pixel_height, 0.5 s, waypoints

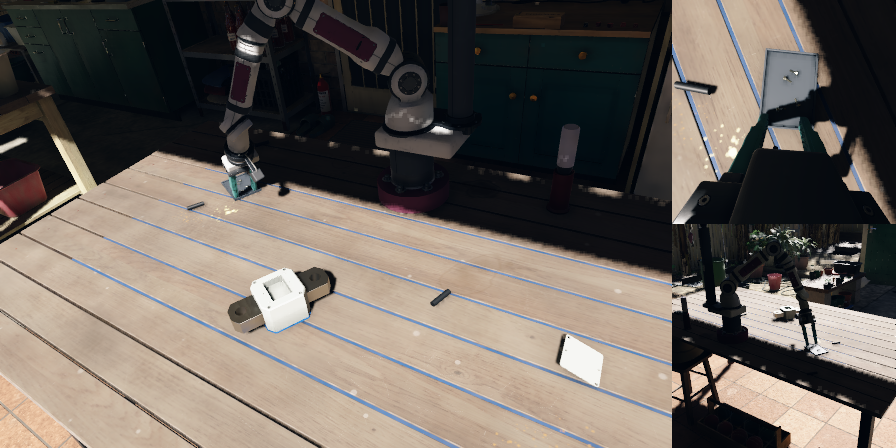R -332 629 1062, -21 90 38, 87 0 49, 41. Camera 650, -8 59 80, 99 14 0

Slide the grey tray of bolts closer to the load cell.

R246193018498500499501
